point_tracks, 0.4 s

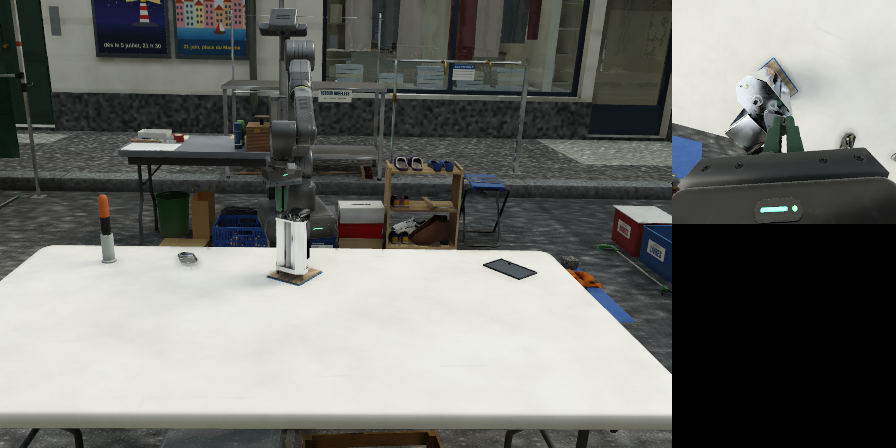R -166 -53 1854, -4 93 36, -89 12 -43, 6. Base. Camera 1518, 2 -95 -31
0: (281.1, 167.4, 1.811)
1: (284.5, 205.0, 1.860)
2: (276.5, 206.0, 1.848)
base: (0.000, 0.000, 0.000)

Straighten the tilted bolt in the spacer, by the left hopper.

0: (281.1, 168.6, 1.813)
1: (284.2, 206.2, 1.861)
2: (276.9, 207.1, 1.850)
